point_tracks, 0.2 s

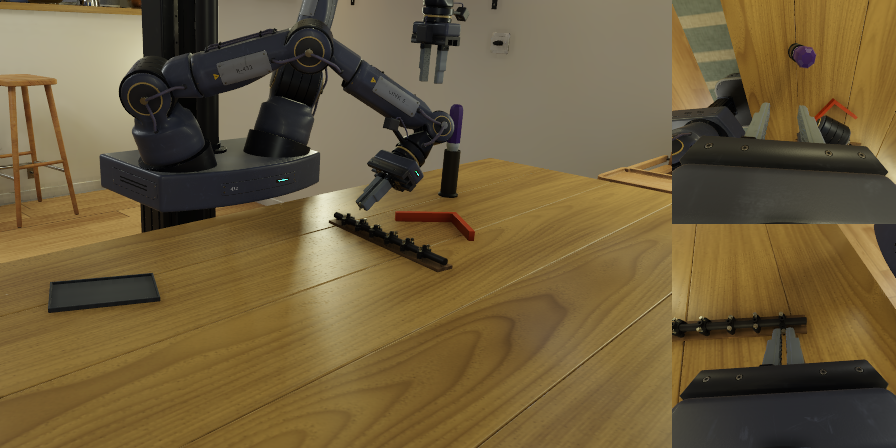R 59 -44 1317, -67 71 -24, -60 -31 74, 6. L 220 -338 1490, -6 95 30, 58 28 -76, 38. Base. Camera 397, 5 -95 -30
0: (401.5, 161.0, 1.345)
1: (367.8, 203.3, 1.307)
2: (359.8, 199.6, 1.326)
10: (436.0, 21.9, 1.454)
11: (439.3, 77.6, 1.468)
12: (421.7, 75.0, 1.512)
base: (0.000, 0.000, 0.000)

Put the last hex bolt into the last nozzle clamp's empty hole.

0: (400.4, 161.6, 1.342)
1: (365.7, 203.6, 1.306)
2: (359.4, 200.7, 1.321)
10: (435.9, 21.9, 1.454)
11: (439.3, 77.6, 1.468)
12: (421.6, 74.9, 1.512)
